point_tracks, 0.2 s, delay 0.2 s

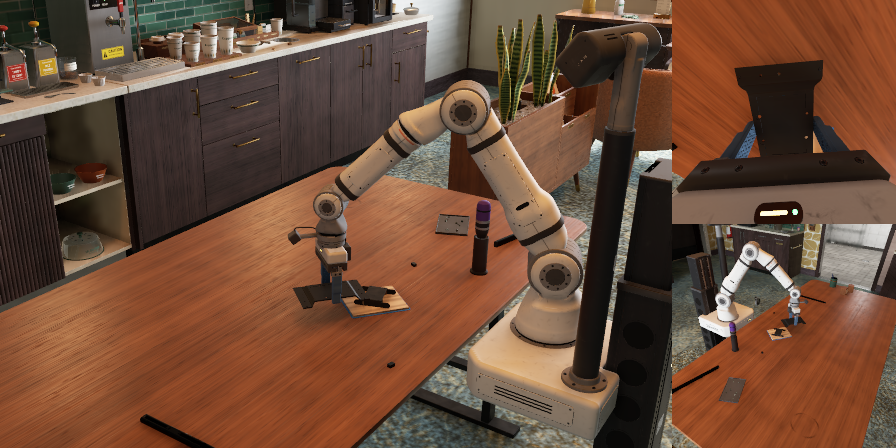R -12 156 1847, 0 92 38, -29 -37 88, 80. Base. Camera 930, 0 -92 -39
0: (330.0, 242.7, 1.802)
1: (335.9, 298.3, 1.803)
2: (324.2, 279.7, 1.891)
base: (0.000, 0.000, 0.000)

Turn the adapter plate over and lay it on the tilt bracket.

0: (363.2, 235.8, 1.851)
1: (361.2, 289.4, 1.855)
2: (363.9, 272.9, 1.938)
